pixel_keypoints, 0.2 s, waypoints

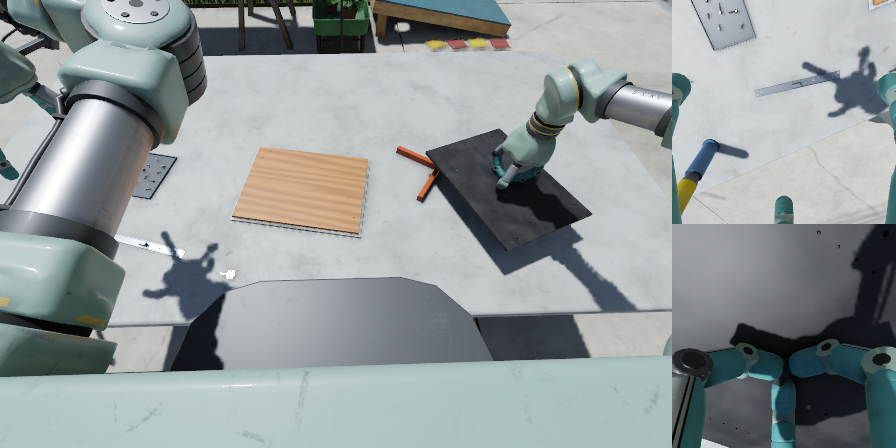R 400 -105 699, 0 52 85, 39 78 -48, 9, tips 0 -9 132, 12 6 132, -14 8 132. L -454 -141 478, 0 52 86, 100 -3 2, 142, tips 0 82 147, 71 -41 147, -71 -41 147. Base. Head -2 59. Camera 1374, 0 -52 -86

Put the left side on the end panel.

R694375497662427494667436501t500515487i481489482m519487483 L148264502272370501172373502 B517644501
